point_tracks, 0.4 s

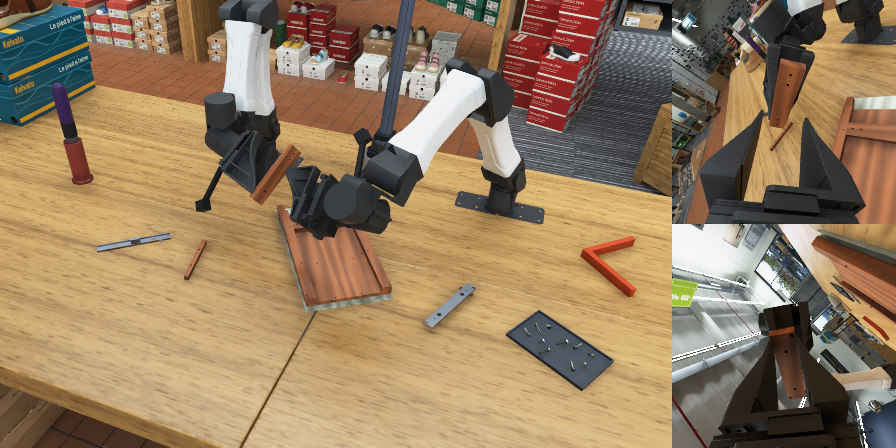R -152 -59 1062, 65 46 -61, 46 40 79, 28. L -68 -85 1026, -81 -17 56, 47 39 79, 48. Camera 725, 3 -81 -59
0: (221.0, 166.1, 1.135)
1: (246.9, 185.7, 1.043)
2: (261.5, 196.9, 1.081)
10: (352.4, 185.4, 0.958)
11: (307.4, 184.8, 1.053)
12: (287.8, 167.7, 0.999)

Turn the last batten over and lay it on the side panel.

0: (220.9, 166.2, 1.135)
1: (248.4, 187.0, 1.047)
2: (259.9, 195.8, 1.077)
10: (336.1, 183.6, 0.974)
11: (293.9, 183.6, 1.069)
12: (273.6, 166.5, 1.016)
